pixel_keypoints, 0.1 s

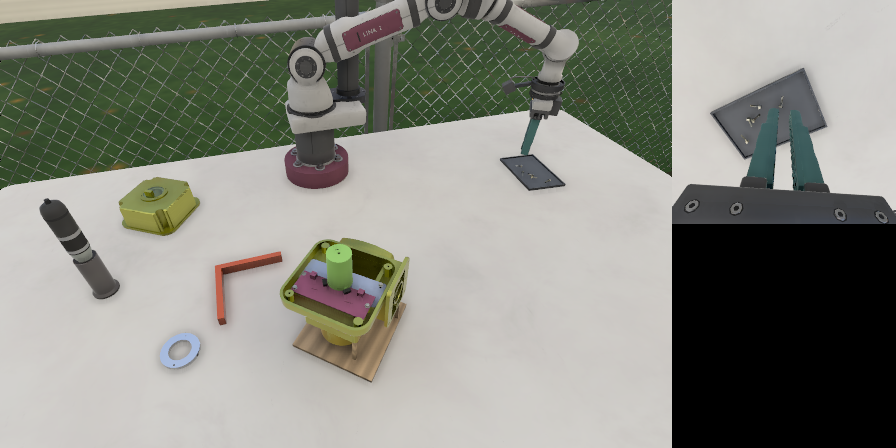R 487 -196 966, 3 75 66, 36 -63 69, 12. Camera 561, -4 -76 -65

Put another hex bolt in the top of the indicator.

R702318500687389500687380500
